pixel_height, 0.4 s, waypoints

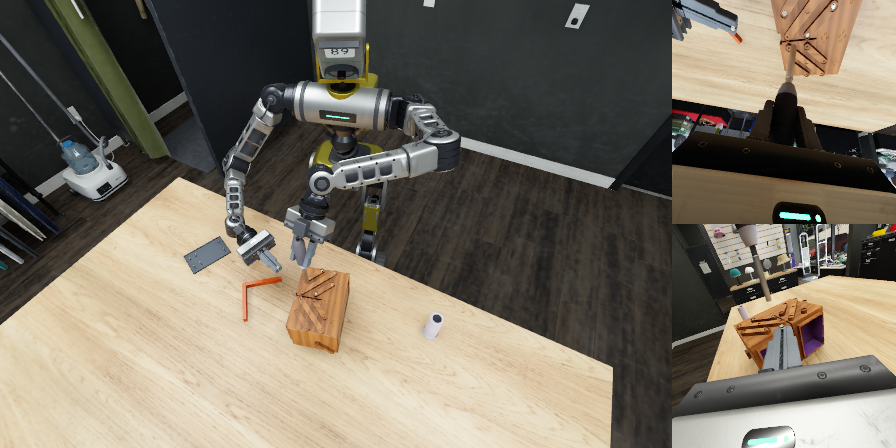R -206 830 504, 71 8 -70, -71 0 -71, 2. L -111 682 438, -29 84 -46, 85 0 -53, 29. Base. Camera 1000, -3 78 62, 100 3 0

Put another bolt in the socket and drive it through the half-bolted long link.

R275266169500500500498 L271236345500504500490 B500500500
